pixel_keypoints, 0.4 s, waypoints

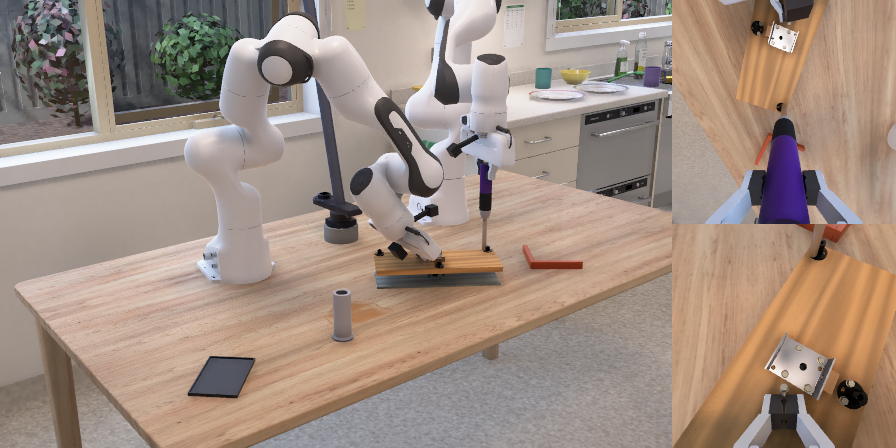R 213 76 1980, 55 63 54, 52 25 -82, 2. L 374 -128 1971, 2 95 32, -36 -29 89, 30. Camera 768, -2 -95 -31

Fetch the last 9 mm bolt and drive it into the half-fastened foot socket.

R559501500582545499585547502 L650353501646422494650425508
